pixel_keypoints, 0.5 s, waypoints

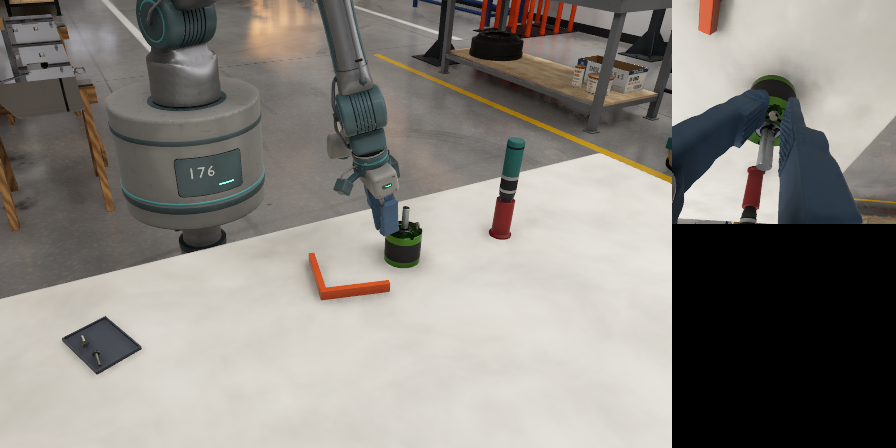R 94 -1 1097, 21 77 61, -35 -52 78, 16. Base. Camera 635, 1 -87 -50

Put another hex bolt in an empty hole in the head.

R536413492550496494543481494 B500499500
